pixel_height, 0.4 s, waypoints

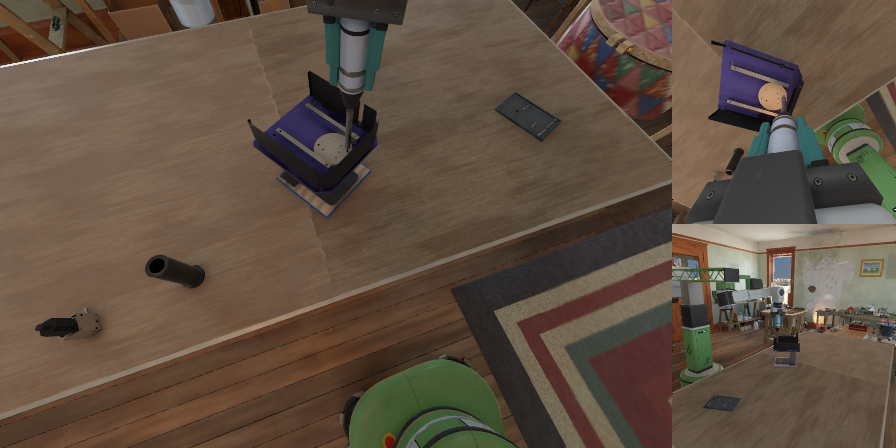R 22 222 300, -1 100 0, 98 1 -20, 36. Base. Head -20 68. Camera 514, 0 93 37, 100 0 0

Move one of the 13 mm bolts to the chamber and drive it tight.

R352073289500500500465 E499500
